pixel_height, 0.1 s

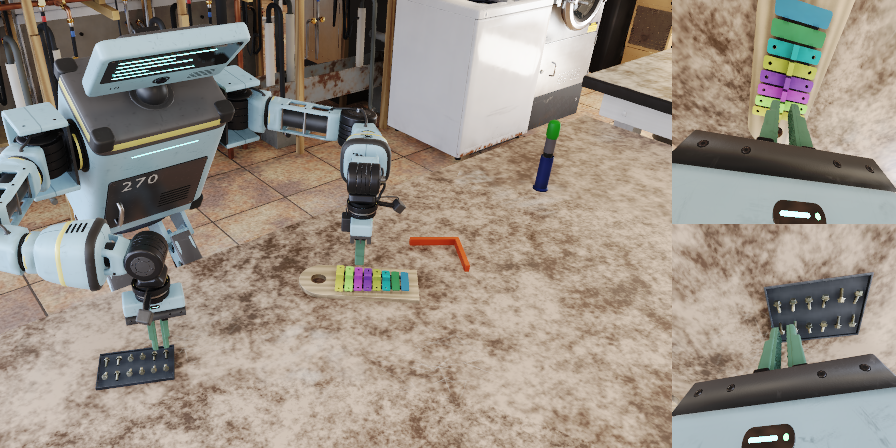R -327 861 934, 0 100 0, -95 0 -32, 10. L 78 833 1204, 0 100 0, -6 0 -100, 14. Base. Camera 915, 1 53 85, 100 -3 0

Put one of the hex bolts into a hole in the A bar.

R162344043500509500501 L359256082 B500500500
